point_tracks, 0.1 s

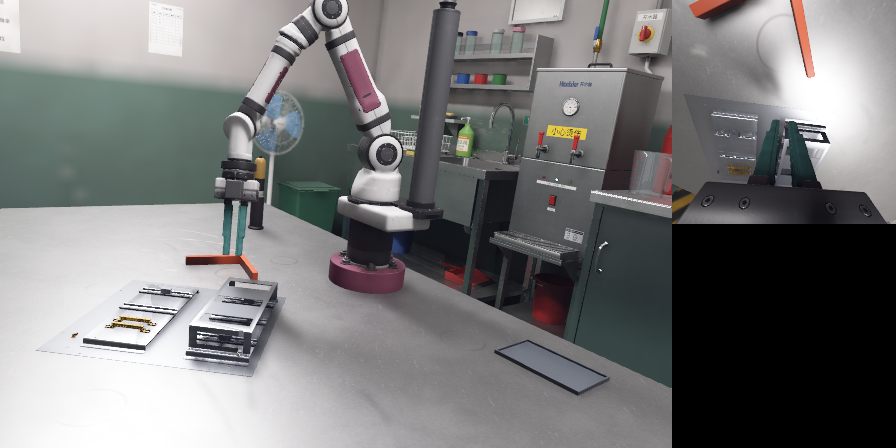R -204 50 1016, -7 100 -1, 100 7 1, 13. Camera 376, 10 -97 -22
0: (236.3, 187.9, 1.017)
1: (223.4, 247.9, 1.016)
2: (240.0, 249.1, 1.017)

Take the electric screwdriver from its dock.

0: (230.9, 177.6, 1.053)
1: (217.8, 235.5, 1.054)
2: (235.4, 236.8, 1.052)
